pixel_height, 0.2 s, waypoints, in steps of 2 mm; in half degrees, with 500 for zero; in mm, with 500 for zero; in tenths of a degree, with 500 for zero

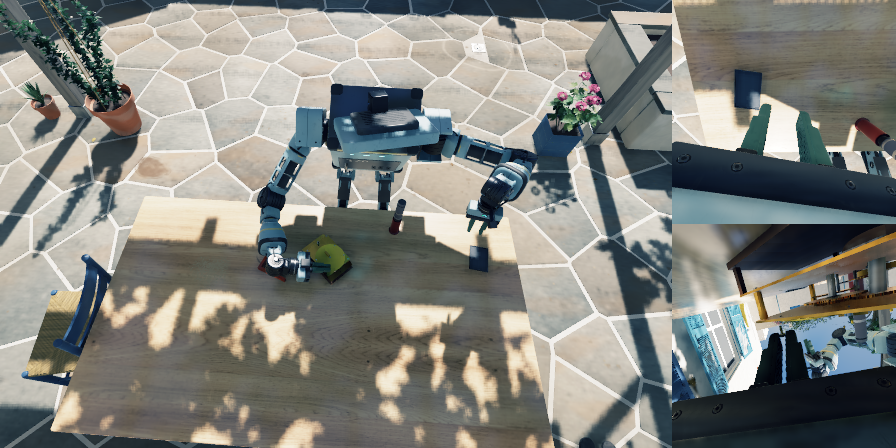R -29 1336 571, 97 22 4, -4 -1 100, 6. L 514 1147 644, -1 99 -15, -95 3 30, 30. Base. Camera 2187, 0 86 50, 100 0 0

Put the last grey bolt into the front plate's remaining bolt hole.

R326270423500500500494 L474229520 B500500500
